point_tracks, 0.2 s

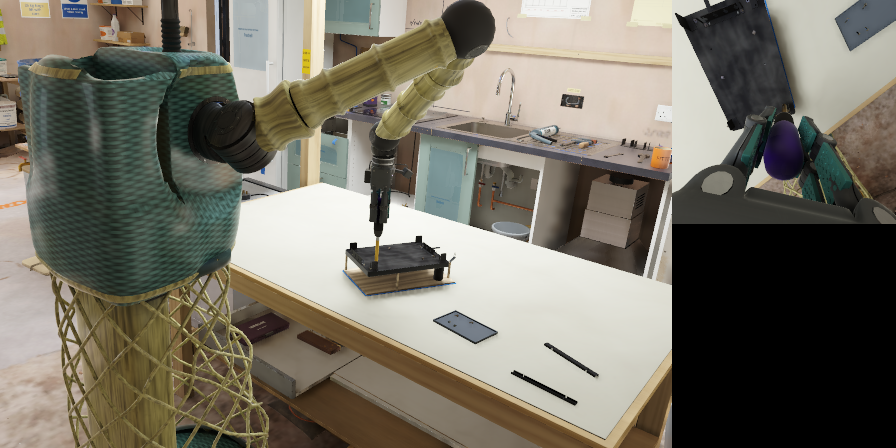R 127 -29 1729, -4 94 35, -21 33 -92, 32. Base. Camera 800, 4 -94 -34
0: (381.3, 173.2, 1.687)
1: (379.8, 210.3, 1.753)
2: (377.2, 216.0, 1.705)
base: (0.000, 0.000, 0.000)

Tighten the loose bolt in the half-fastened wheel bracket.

0: (380.6, 176.2, 1.691)
1: (378.3, 214.8, 1.742)
2: (377.3, 217.0, 1.723)
